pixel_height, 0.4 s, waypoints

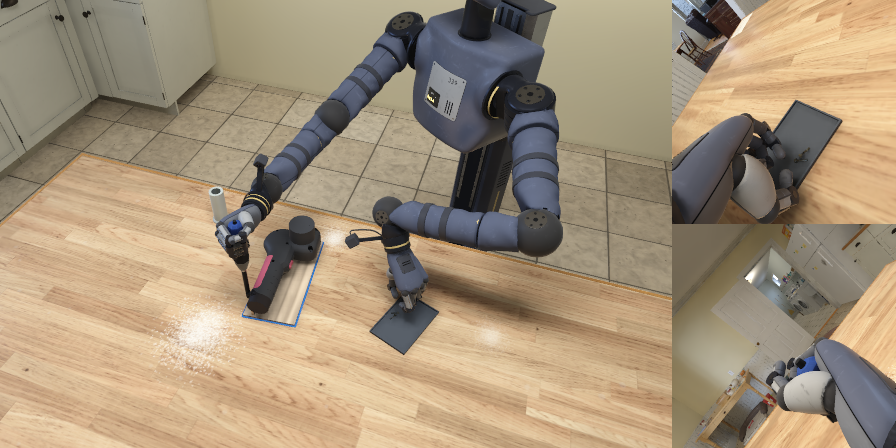R -178 758 691, 38 -2 -93, -92 -8 -38, 0, tips 37 65 102, 20 37 70, 6 36 70, -9 32 68, -22 30 67. L 153 987 741, 0 100 1, -44 -1 90, 6, tips 18 -32 106, 18 -62 108, 6 -43 74, -10 -40 66, -21 -39 60. Base. Camera 1016, 0 70 71, 100 0 0

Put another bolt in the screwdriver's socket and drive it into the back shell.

R243252252500500500500t496509494i501506485m499508483r500510478l501508478 L398302029500500500501t500500500i500500500m500500500r500500500l500500500 B500500500
